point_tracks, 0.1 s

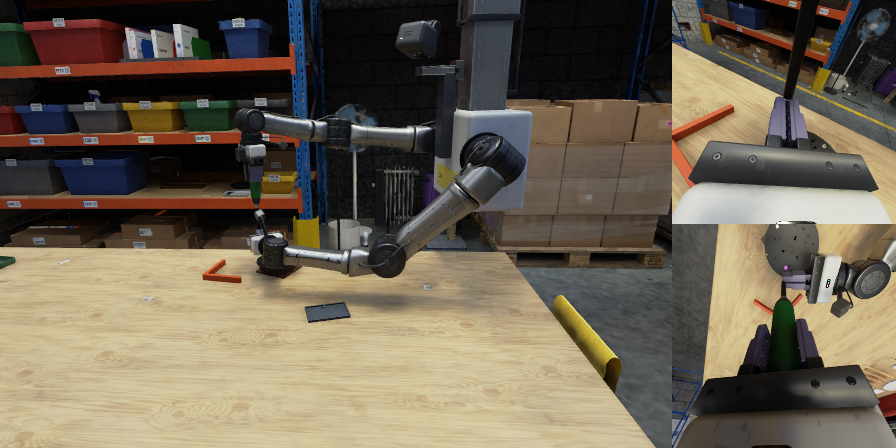R -259 -147 1335, 1 95 30, 56 24 -79, 30. L -248 40 1389, -41 -26 88, 91 -14 38, 3. Base. Camera 583, -3 -95 -31
0: (250.1, 137.6, 1.299)
1: (249.7, 175.0, 1.355)
2: (256.1, 177.5, 1.315)
10: (269.4, 246.4, 1.284)
11: (262.8, 234.5, 1.393)
12: (256.0, 235.6, 1.385)
base: (0.000, 0.000, 0.000)

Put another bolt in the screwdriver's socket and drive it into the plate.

0: (250.1, 138.1, 1.299)
1: (251.5, 176.2, 1.343)
2: (254.1, 177.2, 1.327)
10: (268.8, 245.9, 1.285)
11: (262.7, 233.9, 1.395)
12: (255.1, 235.1, 1.385)
